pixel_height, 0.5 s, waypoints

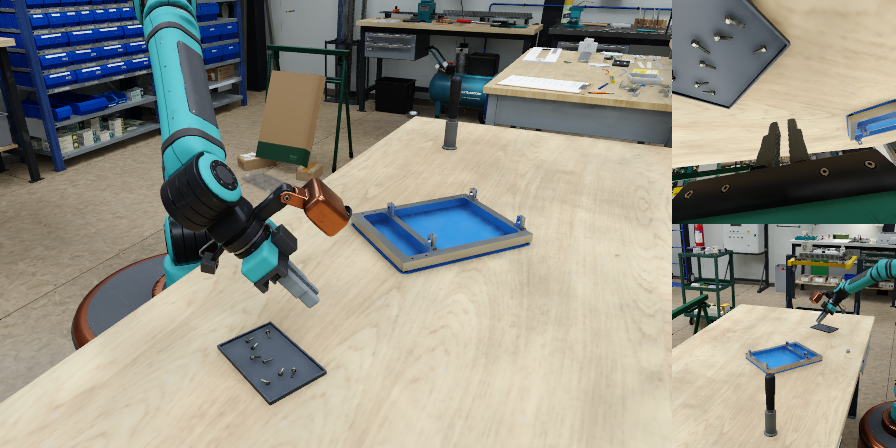R -38 443 655, 63 77 6, -8 -1 100, 12. Base. Camera 518, 0 44 90, 100 0 0

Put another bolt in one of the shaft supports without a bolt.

R246328060506470472500 B500500500
